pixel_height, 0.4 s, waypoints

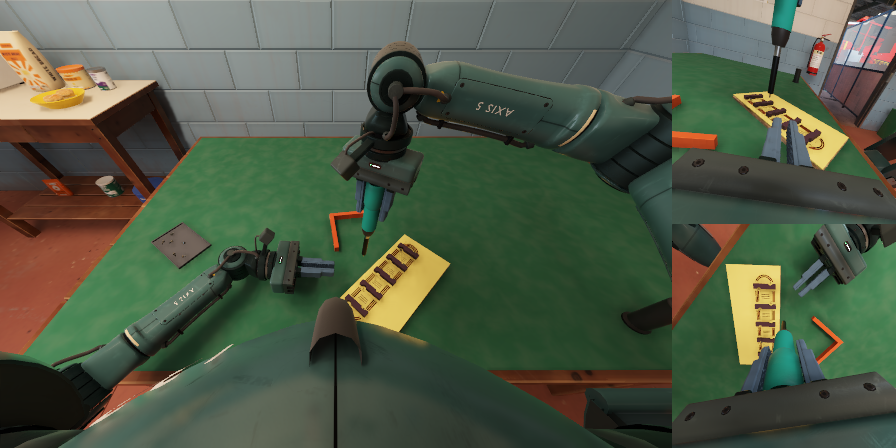R 67 288 297, -1 100 0, -87 -1 50, 35. L -16 447 267, 100 8 -2, -2 1 -100, 9. Base. Head 0 48. Camera 516, 0 74 67, 100 0 0

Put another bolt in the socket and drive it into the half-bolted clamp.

R402210203499501499466 L357291063507517539501 B500500500 E499500
